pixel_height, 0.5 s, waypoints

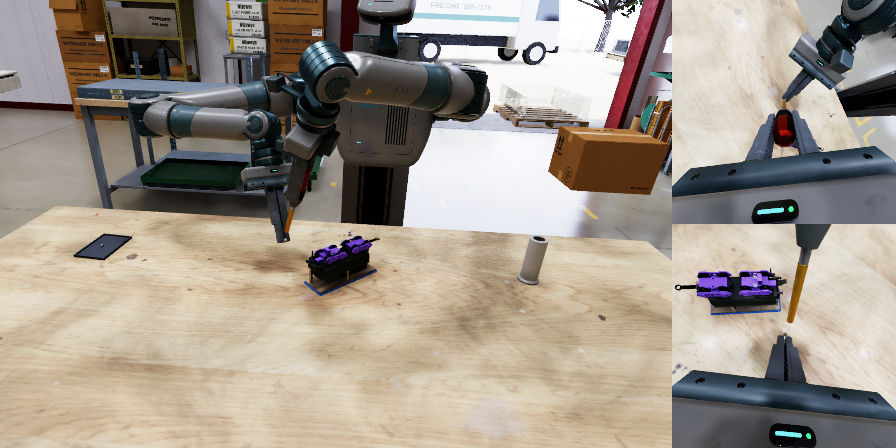R -107 453 857, 21 88 -42, -89 0 -45, 2. L -66 299 769, -22 89 41, 35 -32 88, 30. Base. Camera 527, 2 44 90, 100 -4 0

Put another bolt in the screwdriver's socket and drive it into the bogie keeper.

R281232088501500499498 L296188229499500499490 B500500500
